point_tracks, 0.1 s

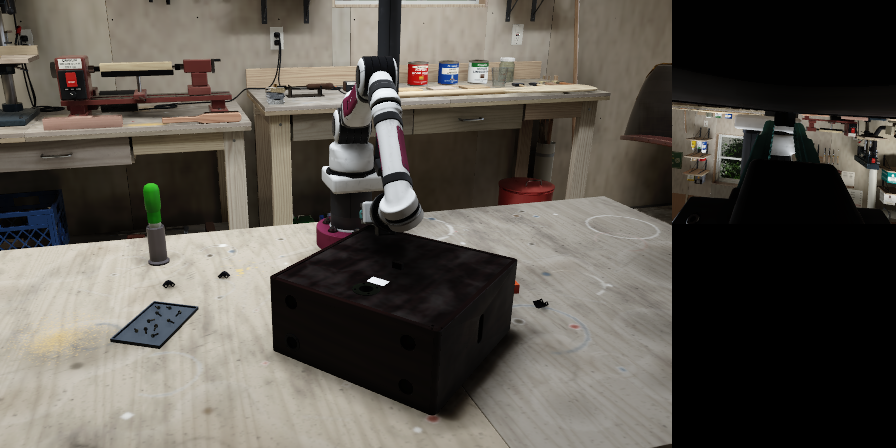R 72 -19 1204, -14 1 99, -99 4 -14, 23. Camera 553, 0 -94 -34
0: (383.9, 211.4, 1.085)
1: (381.4, 213.1, 1.207)
2: (360.3, 213.9, 1.201)

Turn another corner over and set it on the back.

0: (383.9, 212.1, 1.084)
1: (375.9, 213.9, 1.204)
2: (365.8, 214.3, 1.202)
